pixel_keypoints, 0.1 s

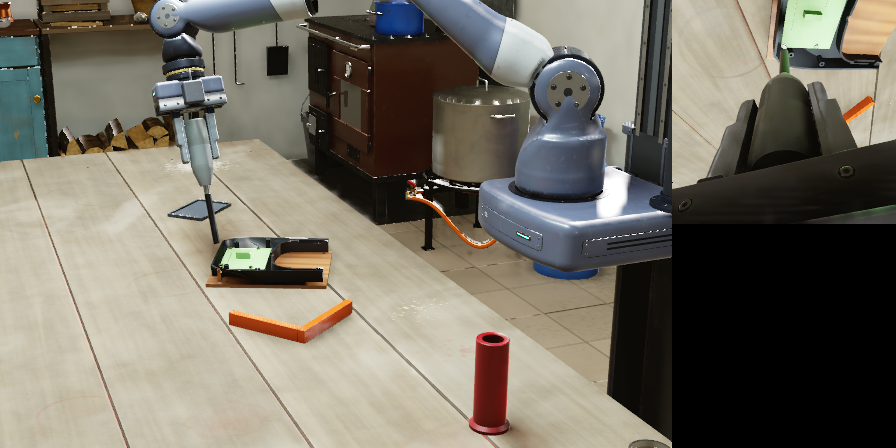R -222 -115 1716, 19 98 -3, 93 -17 33, 37. Base. Camera 604, -1 -95 -30

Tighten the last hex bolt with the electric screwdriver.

R352289500351399501379393499 B500500500
